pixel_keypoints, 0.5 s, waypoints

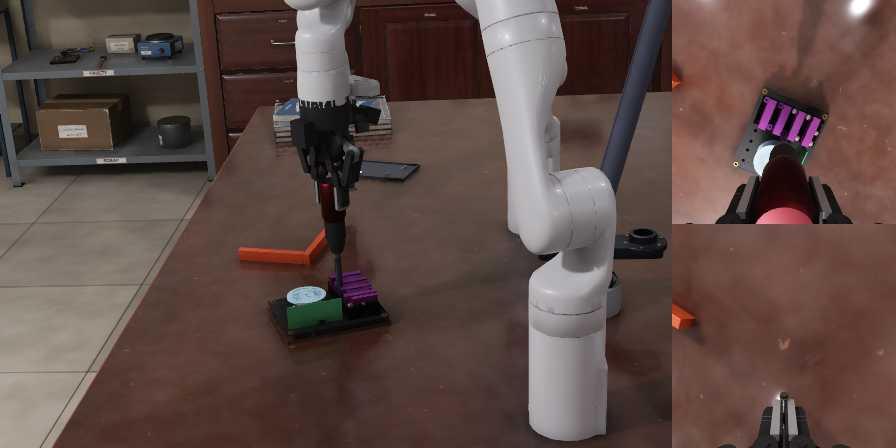R 22 -87 2147, 15 99 8, -14 -5 99, 2. L -6 -49 1664, 7 93 37, 63 24 -74, 37. Camera 1524, -7 -93 -36

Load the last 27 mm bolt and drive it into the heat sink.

R486363456500458449497460446 L490343502500462510492457493
